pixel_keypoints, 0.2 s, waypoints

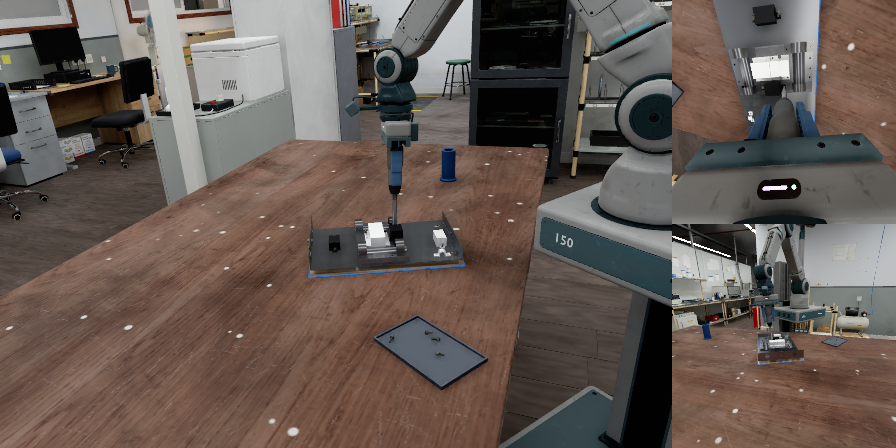R 124 -98 1068, 3 95 32, -2 -32 95, 34. Base. Camera 497, -7 -91 -40

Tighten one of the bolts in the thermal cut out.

R559347501559435516558431486 B500500500
